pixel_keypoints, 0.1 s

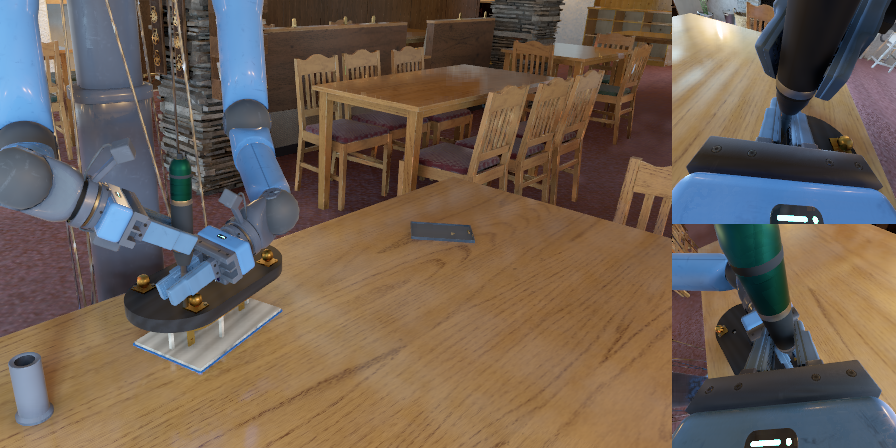R -219 19 867, 75 33 58, 46 37 -81, 30. L -238 96 881, -63 52 -58, -77 -29 57, 14. Base. Camera 573, 3 -92 -38

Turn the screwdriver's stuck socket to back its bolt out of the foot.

R264480497345516484349525512 L396528503334594496342600506 B500500500
